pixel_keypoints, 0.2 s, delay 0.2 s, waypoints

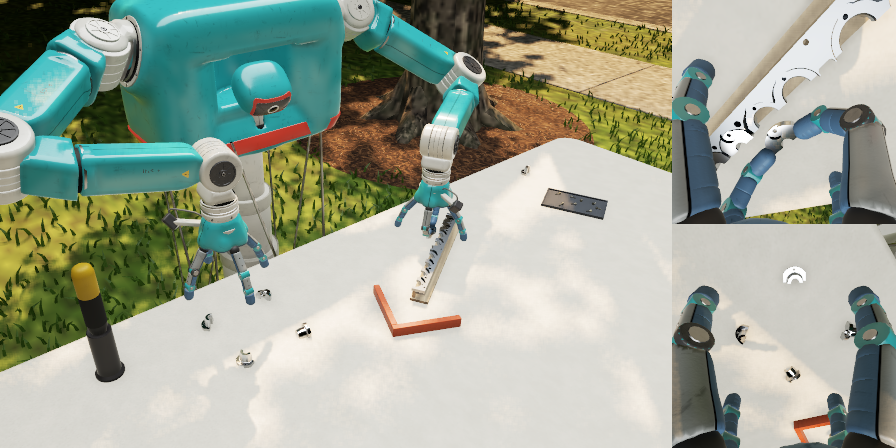R -185 91 997, 0 85 53, 78 -32 53, 126, tips 0 -73 123, 72 0 123, 0 72 123, -72 0 123. L 212 13 1306, -1 85 53, -38 48 -79, 26, tips 0 19 111, 75 0 122, 0 -20 111, -75 0 122. Base. Camera 734, 0 -85 -53

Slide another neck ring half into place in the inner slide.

R385489500353602500428555500 L598437500592513504595502496t500494496i501500500m500509495r500500500
